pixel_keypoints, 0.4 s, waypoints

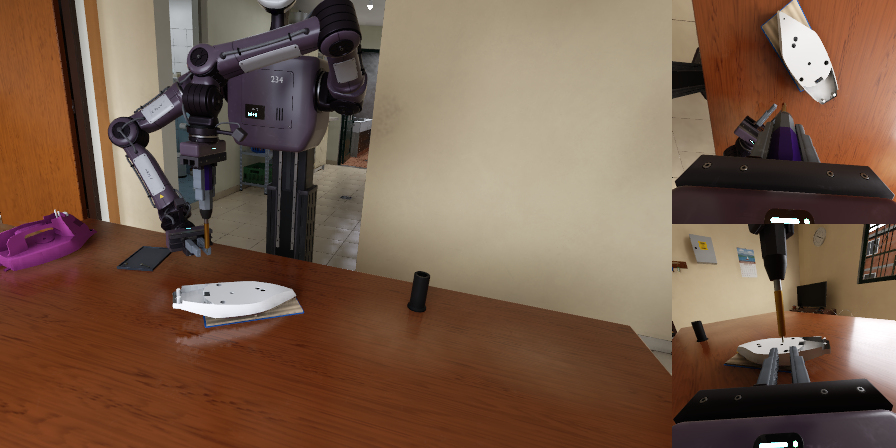R -339 68 953, 62 31 -72, -78 14 -61, 15. L -306 -72 879, -9 94 32, -28 29 -92, 29. Base. Camera 493, 8 -94 -32

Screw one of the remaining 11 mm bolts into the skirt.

R365512501386539500376542505 L374385468373465484377463455 B500500500
